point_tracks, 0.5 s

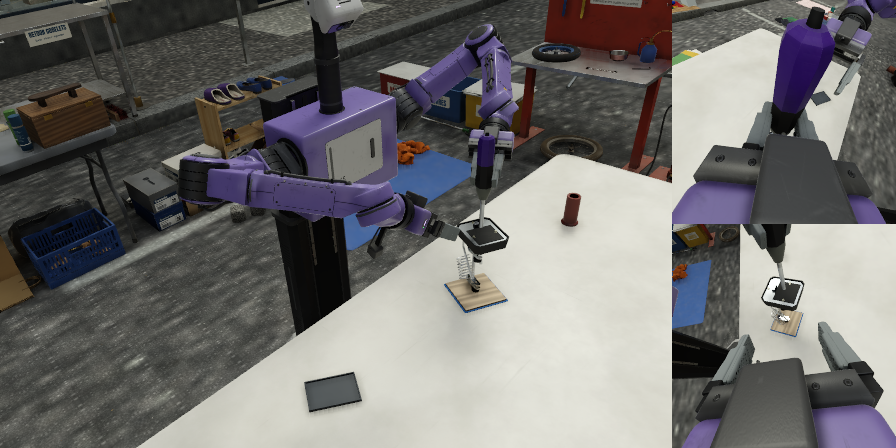R 203 1 1113, 64 17 75, 67 35 -65, 93. L 326 -100 1173, -29 83 -48, -93 -13 35, 34. Base. Camera 1700, -9 -83 -55
0: (400.7, 212.7, 1.023)
1: (411.4, 214.3, 1.150)
2: (454.1, 233.5, 1.076)
10: (491.5, 136.8, 1.231)
11: (470.8, 176.6, 1.183)
12: (495.9, 179.0, 1.164)
base: (0.000, 0.000, 0.000)

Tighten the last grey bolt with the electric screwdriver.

0: (401.2, 212.7, 1.023)
1: (411.9, 214.3, 1.150)
2: (454.6, 233.6, 1.076)
10: (506.5, 137.0, 1.244)
11: (488.9, 176.4, 1.194)
12: (509.4, 178.3, 1.179)
